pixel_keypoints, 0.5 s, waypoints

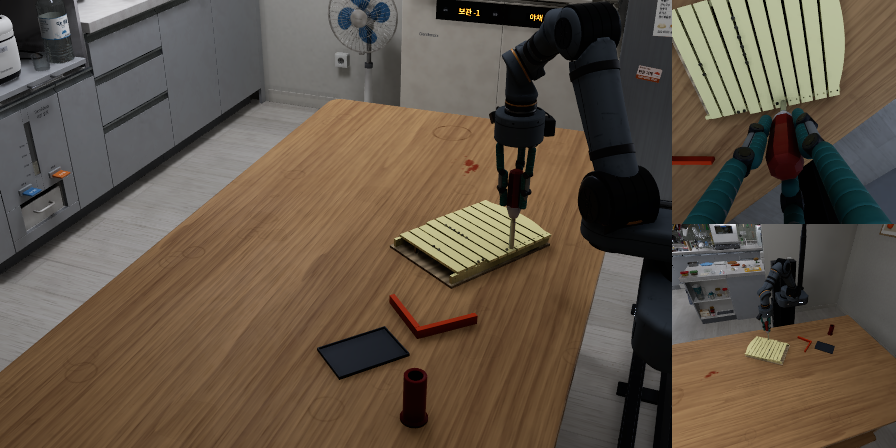R 385 -55 1695, 5 88 48, 43 -45 78, 32. Base. Camera 945, -2 -87 -49

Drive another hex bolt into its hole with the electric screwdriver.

R663377524665460515670452509 B500500500
